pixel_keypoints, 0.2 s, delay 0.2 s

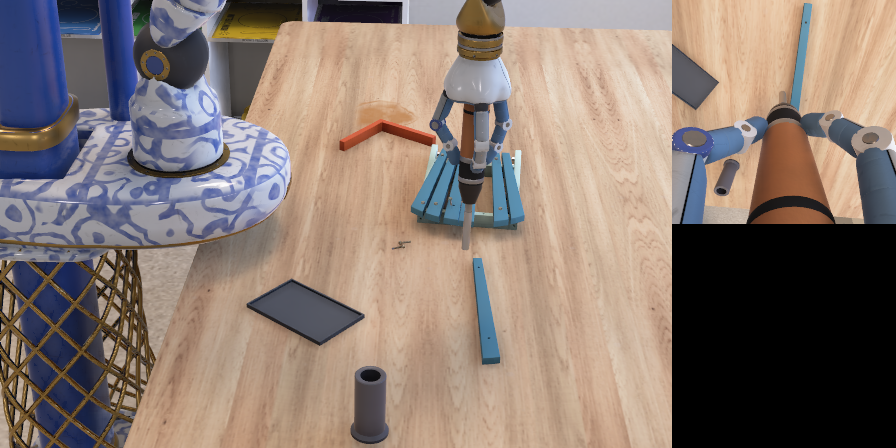R 187 -90 1538, -1 90 44, 89 21 -41, 29, tips 0 -23 146, 23 11 147, -15 12 145. Base. Camera 903, 0 -88 -48

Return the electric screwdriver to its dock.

R637286485622407486641417485t500523488i470482481m524485483
